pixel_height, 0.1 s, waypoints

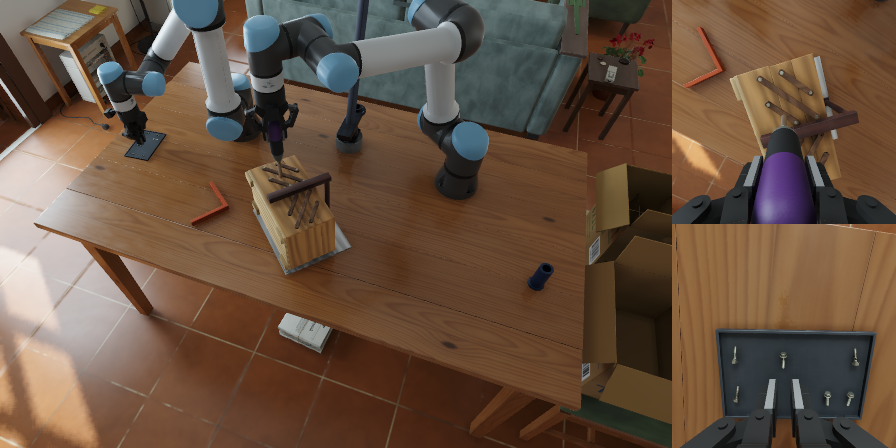R -718 1120 1241, -1 100 1, 22 -1 98, 11. L -156 782 888, 0 100 0, 98 0 18, 35. Camera 1169, 0 80 60, 100 0 0

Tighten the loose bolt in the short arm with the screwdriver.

R139137049 L264128386500500500490
